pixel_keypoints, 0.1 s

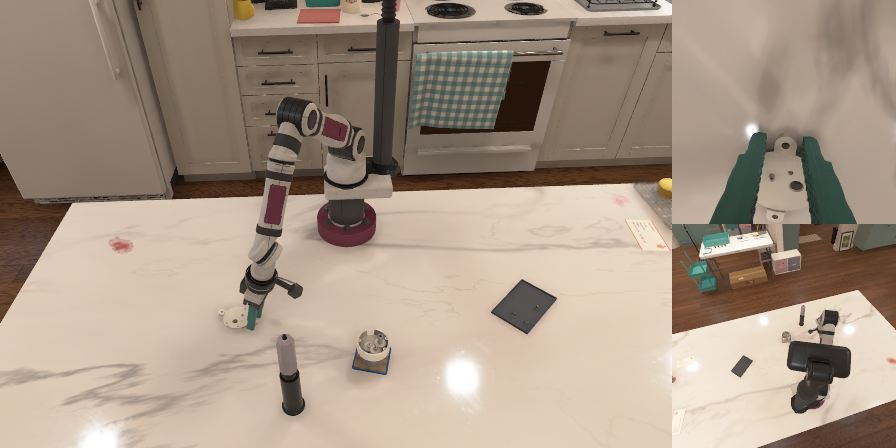R -194 227 1213, -20 70 69, -31 62 -72, 27. Camera 964, -2 -77 -64

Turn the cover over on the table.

R436604499422629499414652499
